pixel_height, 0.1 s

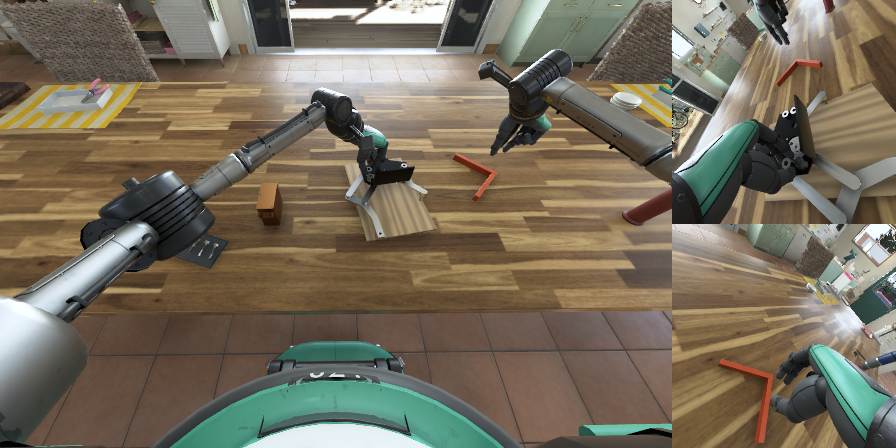R 424 379 481, 0 100 0, 85 0 52, 23, tips 14 28 124, 23 66 125, 6 66 125, -10 40 66, -22 39 59. L 90 428 455, 0 100 0, -87 0 -50, 9, tips 15 -34 125, 24 -57 126, 6 -59 125, -10 -42 58, -21 -41 53. Base. Head -1 49. Camera 506, 0 84 54, 100 0 0

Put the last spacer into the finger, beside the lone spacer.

R499147127500500500501t500500500i500499500m500500500r500500500l500500500 L368169074500500500491t501493498i499505498m499503499r500501500l500500500 B500500500
